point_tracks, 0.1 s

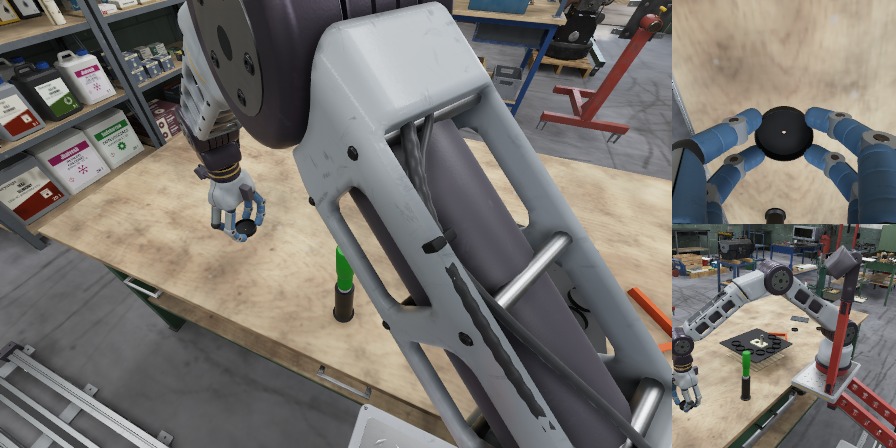R -211 3 657, -1 67 75, 47 -65 59, 35, tips 19 -26 146, 18 26 146, -18 26 146, -18 -26 146. Base. Head 23 48. Camera 614, 0 -67 -74
0: (228.9, 184.5, 0.567)
1: (235.0, 232.5, 0.640)
2: (250.9, 216.8, 0.673)
3: (0.019, -0.026, 0.146)
4: (0.018, 0.026, 0.146)
5: (-0.018, 0.026, 0.146)
6: (-0.018, -0.026, 0.146)
base: (0.000, 0.000, 0.000)
head: (0.409, 0.838)

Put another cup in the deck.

0: (253.2, 182.5, 0.566)
1: (259.0, 229.1, 0.643)
2: (269.4, 217.5, 0.667)
3: (0.018, -0.017, 0.144)
4: (0.018, 0.014, 0.143)
5: (-0.017, 0.014, 0.143)
6: (-0.017, -0.014, 0.143)
